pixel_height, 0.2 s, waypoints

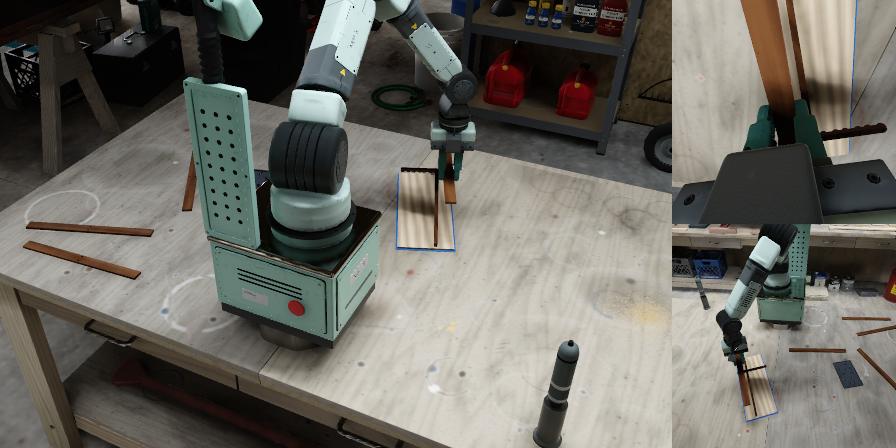R 251 866 1408, 0 100 -1, -100 0 8, 23. Camera 1003, -1 58 81, 100 1 0

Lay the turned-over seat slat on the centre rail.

R450173134500500500477
